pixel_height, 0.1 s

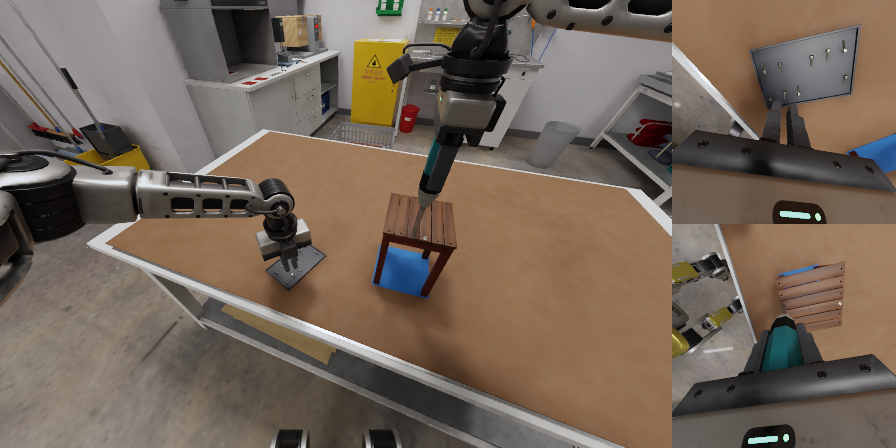R 156 189 306, 0 100 0, 27 0 96, 34. L -115 468 336, 0 100 0, 90 0 44, 10. Base. Head 0 44. Camera 530, 0 70 72, 100 0 0

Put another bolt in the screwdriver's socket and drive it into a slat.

R433176337500500501467 L290266055500480500501 B500500500
